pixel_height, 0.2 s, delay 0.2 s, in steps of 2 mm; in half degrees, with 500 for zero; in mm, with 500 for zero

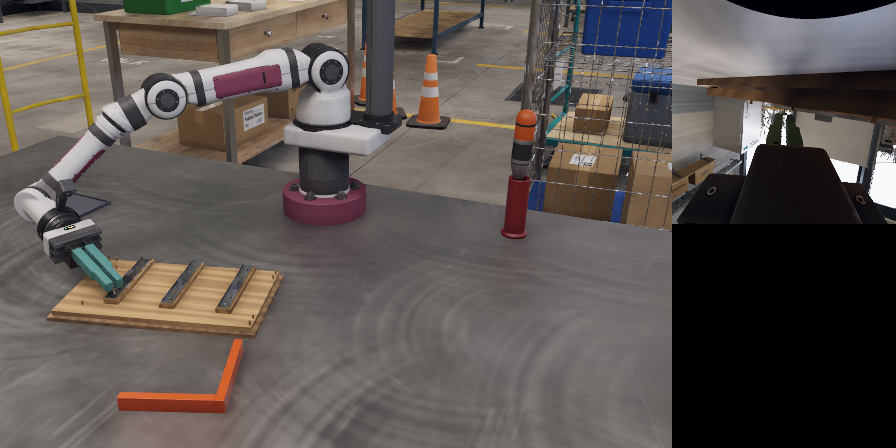R -348 513 930, 68 26 -68, 71 0 71, 5. Camera 1318, 0 41 91, 100 1 0

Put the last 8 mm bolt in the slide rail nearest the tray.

R110283400500500500499
